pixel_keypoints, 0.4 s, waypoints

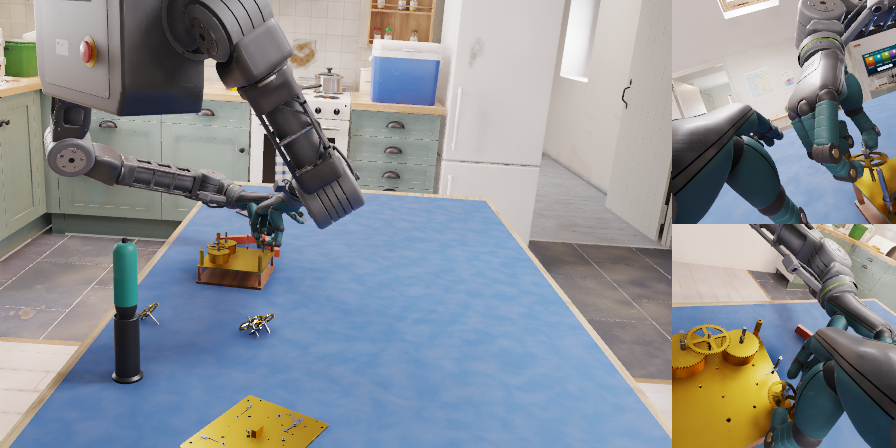R -170 49 1604, -21 96 16, -63 -26 74, 23, tips 17 20 106, 16 73 108, 7 44 74, -10 40 66. L -138 18 1678, 50 86 -13, -84 51 17, 96, tips 15 12 123, 21 -106 124, 4 -106 125, -13 -107 122. Base. Camera 567, 6 -96 -28

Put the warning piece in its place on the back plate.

R438431493434511491422503495t500500500i500500500m500500500r500500500 B500500500
